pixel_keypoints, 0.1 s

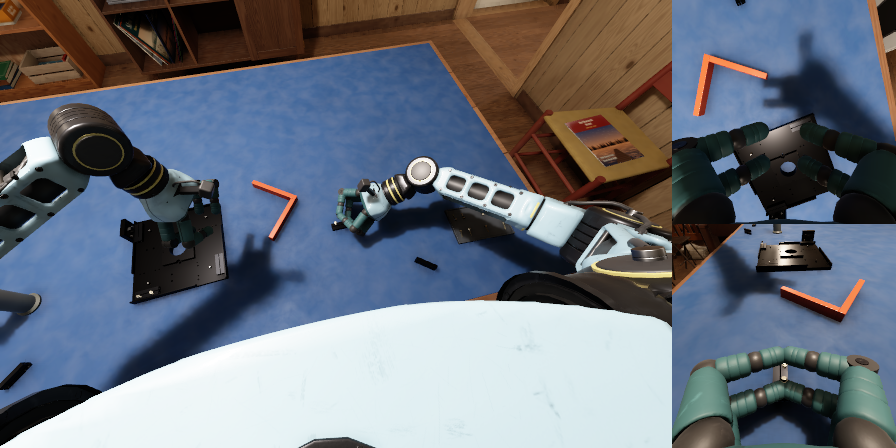R 5 -11 636, -82 41 39, -23 -87 43, 0, tips 19 -5 108, 19 5 108, -19 4 107, -19 -4 107. L -245 0 500, 21 45 87, -11 89 -44, 26, tips 19 21 109, 19 -21 109, -19 -21 109, -19 21 109. Base. Camera 1359, 0 -44 -90

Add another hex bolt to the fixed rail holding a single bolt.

R543461509502501505499486510t500502499i500497498m500499499r500501499 L324446501370513503377485498t500500500i500500500m500500500r500500500 B500500500
